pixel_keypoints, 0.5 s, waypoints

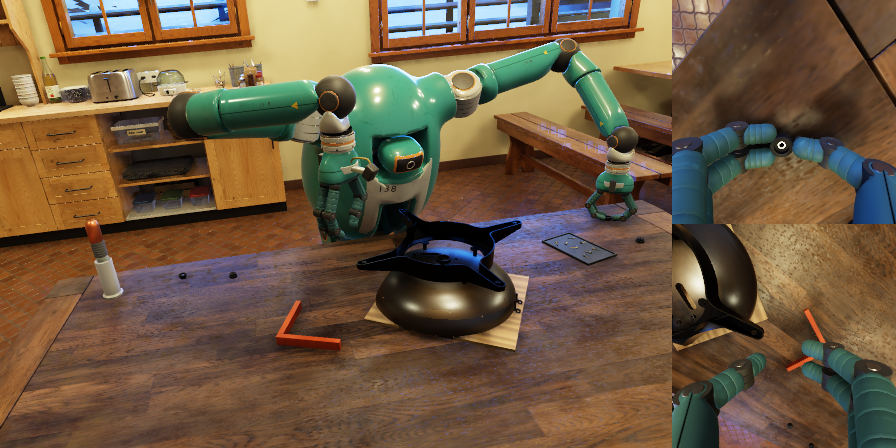R 16 3 899, 8 91 41, -66 35 -67, 33, tips 0 -26 145, 12 25 146, -12 25 146. L 777 -10 1377, 7 91 41, 81 19 -56, 13, tips 0 16 128, 12 -14 129, -12 -15 130. Base. Camera 614, -8 -91 -41

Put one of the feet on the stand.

R503409500517492502497509498t500500500i500500500m500500500 L776434500773494503766493497t500498499i500503500m500503500 B500500500
